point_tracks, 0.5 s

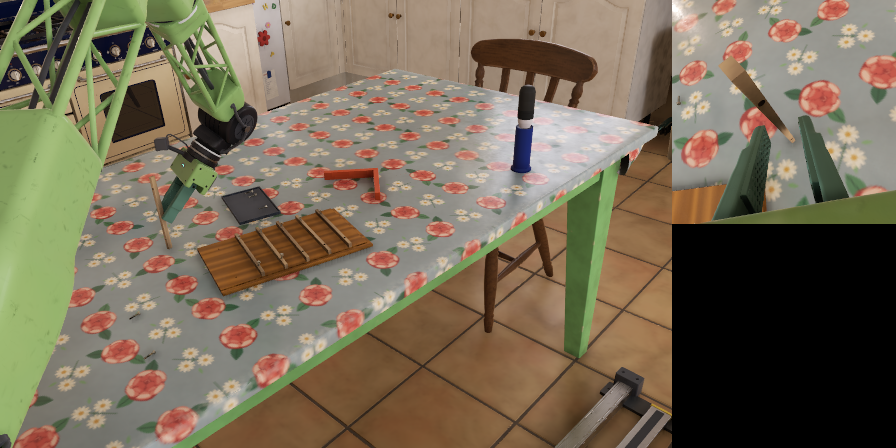R -348 -13 1201, -55 83 8, -49 -40 78, 30. Base. Camera 633, -7 -86 -50
0: (194.2, 166.6, 1.192)
1: (165.7, 221.4, 1.182)
2: (159.2, 211.7, 1.220)
base: (0.000, 0.000, 0.000)

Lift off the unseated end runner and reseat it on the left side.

0: (186.6, 163.2, 1.214)
1: (169.5, 220.3, 1.187)
2: (154.6, 214.0, 1.216)
